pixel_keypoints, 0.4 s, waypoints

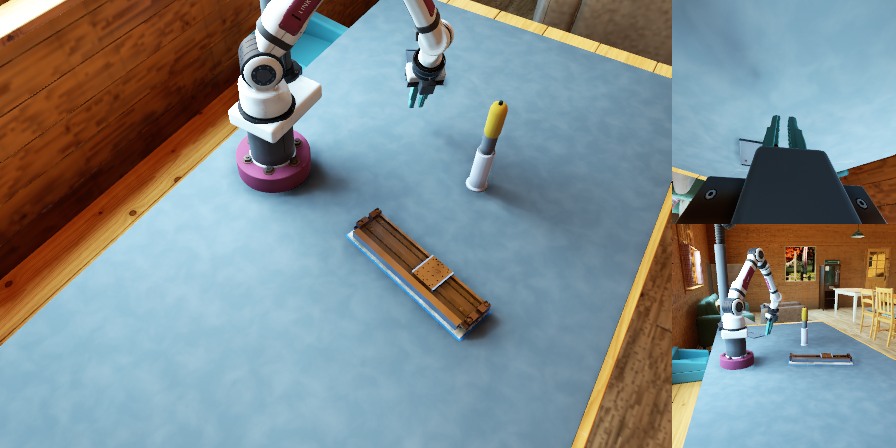R 192 -291 1323, -2 32 95, -100 8 -5, 11. Camera 946, 0 -61 -80

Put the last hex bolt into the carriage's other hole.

R597239572594266569582267570
